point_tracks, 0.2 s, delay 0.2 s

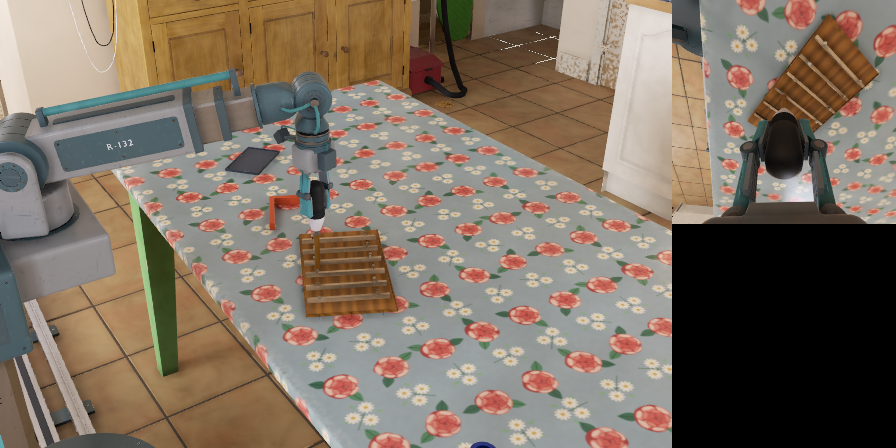R -40 -38 1552, 2 87 50, 69 -37 62, 36. Base. Camera 914, -2 -87 -50
0: (312.3, 147.8, 1.492)
1: (304.3, 208.7, 1.535)
2: (324.4, 198.5, 1.569)
base: (0.000, 0.000, 0.000)

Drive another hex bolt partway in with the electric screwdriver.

0: (311.9, 148.7, 1.493)
1: (305.1, 207.1, 1.544)
2: (323.0, 201.8, 1.561)
